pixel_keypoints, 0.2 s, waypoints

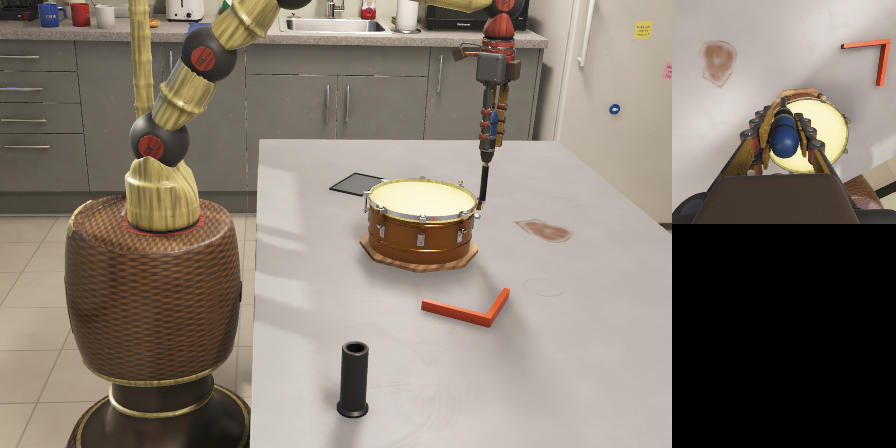R 317 -179 1583, -2 93 38, -50 31 -81, 30. Base. Camera 694, 3 -92 -39

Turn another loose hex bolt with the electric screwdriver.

R656290501651374494647377509
